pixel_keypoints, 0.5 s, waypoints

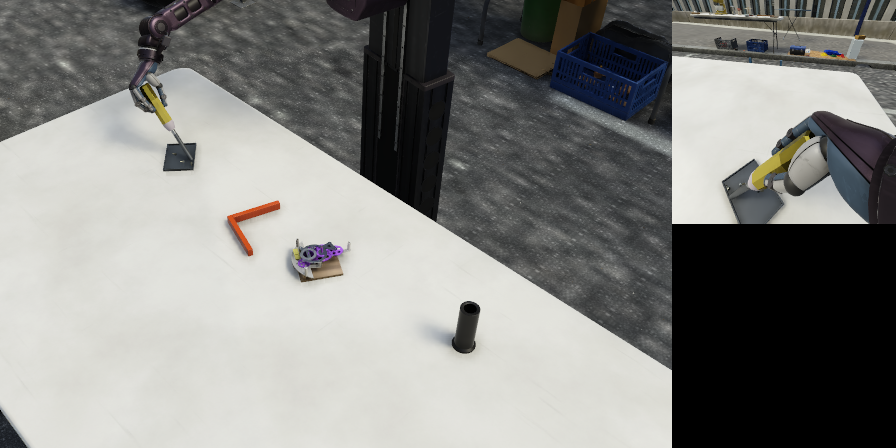R -462 -297 1872, 41 88 22, -82 47 -34, 21, tips 12 13 104, 20 45 106, 5 47 105, -8 36 47, -18 35 42. Base. Camera 1164, 1 -75 -66

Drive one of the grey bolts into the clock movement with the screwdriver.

R302269556325326532316333542t499512498i499496498m500492496r500500500l500499501
